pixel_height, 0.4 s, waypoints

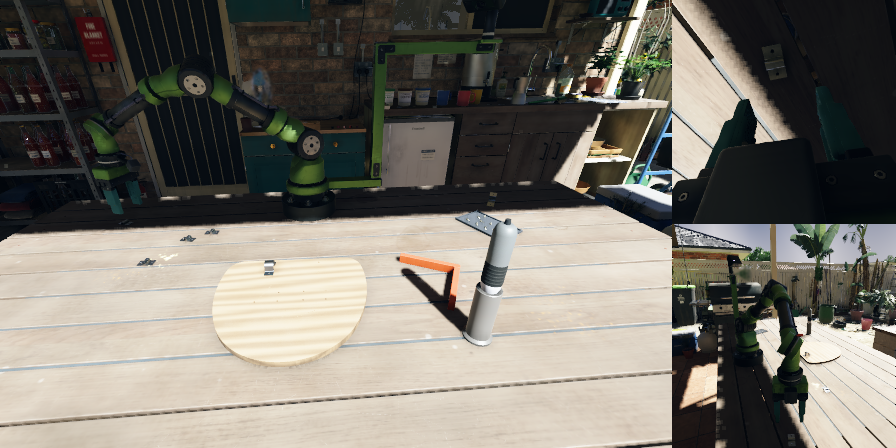R -616 359 822, -3 100 1, 25 -1 97, 58. Camera 422, -1 47 88, 100 2 0

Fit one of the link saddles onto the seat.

R122208048499498497496
